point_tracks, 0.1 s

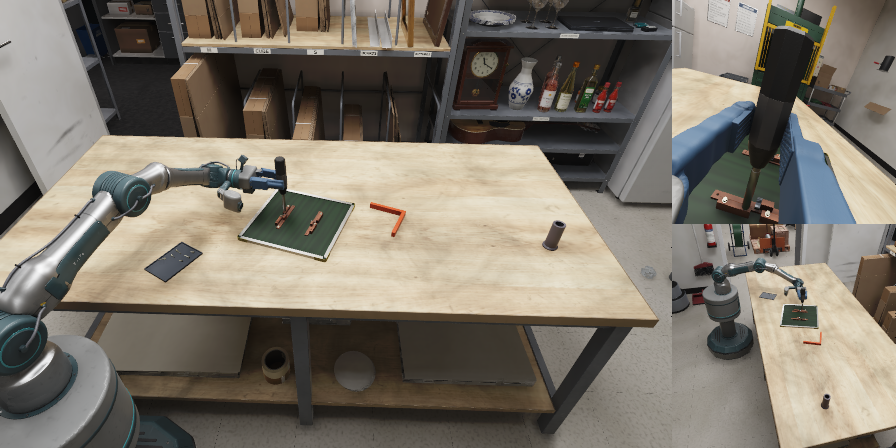R -182 -132 1386, 97 13 -18, -22 62 -75, 33. Base. Camera 926, 1 -77 -63
0: (245.7, 179.0, 1.408)
1: (282.3, 178.7, 1.405)
2: (277.2, 187.4, 1.366)
base: (0.000, 0.000, 0.000)

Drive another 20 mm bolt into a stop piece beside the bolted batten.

0: (245.8, 179.9, 1.410)
1: (280.9, 182.2, 1.395)
2: (278.8, 185.6, 1.380)
